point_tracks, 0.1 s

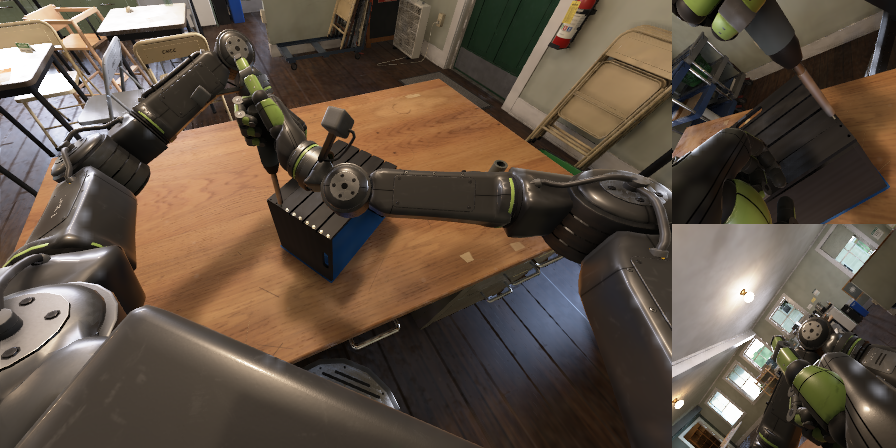R -174 -158 359, -99 -7 -10, 2 -90 44, 0, tips 64 95 80, 22 34 63, 6 32 58, -12 29 54, -28 42 70. L -113 -136 578, -1 59 81, -81 -47 34, 2, tips 17 -34 106, 18 -60 108, 6 -43 74, -10 -40 66, -22 -39 59. Base. Camera 607, 0 -59 -81
0: (298.2, 122.0, 0.371)
1: (212.2, 117.9, 0.355)
2: (215.4, 108.0, 0.363)
3: (0.064, 0.095, 0.080)
4: (0.022, 0.034, 0.063)
5: (0.006, 0.032, 0.058)
6: (-0.012, 0.029, 0.054)
7: (-0.028, 0.042, 0.070)
10: (276.4, 115.5, 0.481)
11: (282.4, 162.3, 0.582)
12: (289.6, 166.0, 0.574)
13: (0.017, -0.034, 0.106)
14: (0.018, -0.060, 0.108)
15: (0.006, -0.043, 0.074)
16: (-0.010, -0.040, 0.066)
17: (-0.022, -0.039, 0.059)
base: (0.000, 0.000, 0.000)

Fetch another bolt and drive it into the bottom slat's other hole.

0: (298.2, 120.7, 0.370)
1: (211.9, 116.7, 0.354)
2: (215.1, 106.8, 0.362)
4: (0.022, 0.036, 0.062)
5: (0.005, 0.035, 0.056)
6: (-0.012, 0.032, 0.050)
7: (-0.028, 0.041, 0.068)
